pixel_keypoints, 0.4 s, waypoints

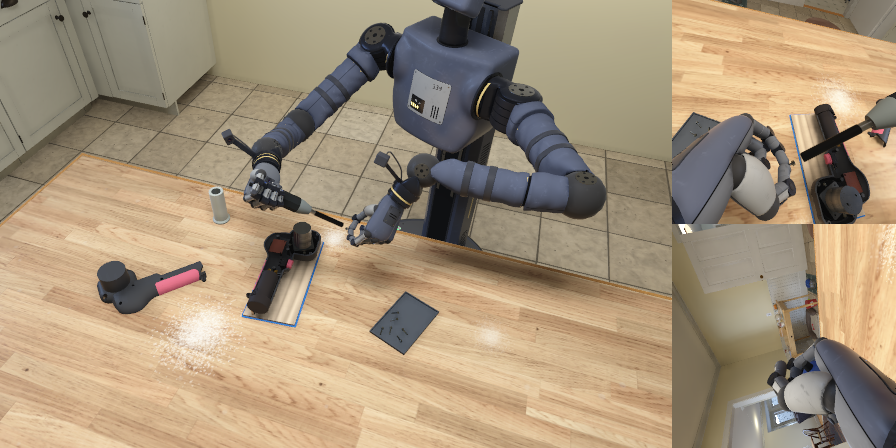R -131 -71 1026, 45 5 -89, -41 90 -16, 0, tips 36 65 102, 20 39 68, 5 37 69, -9 32 68, -21 29 65. L 30 19 1189, -66 24 71, 16 -88 45, 0, tips 18 -39 106, 20 -51 108, 6 -45 63, -10 -43 56, -22 -42 51. Base. Camera 1016, 0 -71 -70

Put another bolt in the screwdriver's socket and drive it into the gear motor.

R416446500t498507495i501506485m501507484r500507479l500511484 L550491500t503486492i502512491r500500500l500500500 B500500500
